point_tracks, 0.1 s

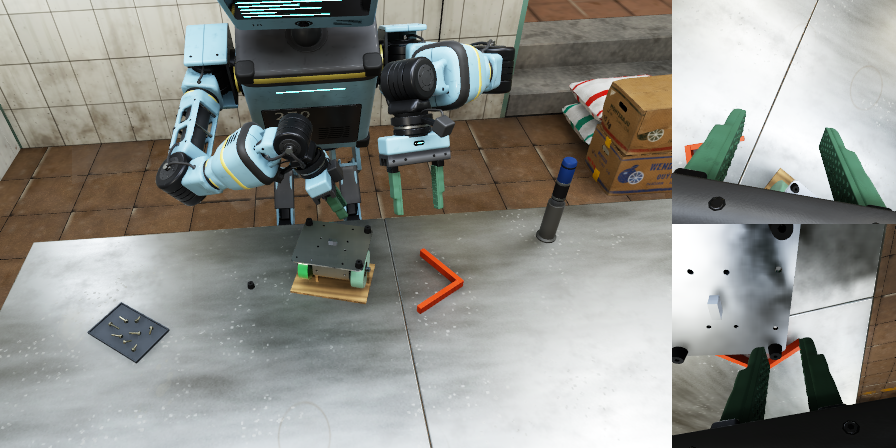R 11 -35 1185, 46 65 61, -5 -66 75, 27. L 142 -34 934, 11 97 21, -96 16 -22, 62. Base. Camera 948, -3 -74 -67
0: (313.8, 167.9, 1.112)
1: (340.8, 213.8, 1.168)
2: (339.6, 200.1, 1.202)
10: (411.8, 133.5, 0.909)
11: (395.0, 207.1, 0.925)
12: (439.5, 200.1, 0.942)
base: (0.000, 0.000, 0.000)

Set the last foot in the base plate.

0: (291.3, 163.3, 1.126)
1: (317.0, 211.1, 1.177)
2: (319.6, 197.5, 1.211)
10: (433.3, 107.0, 0.902)
11: (411.1, 180.3, 0.913)
12: (457.3, 177.7, 0.927)
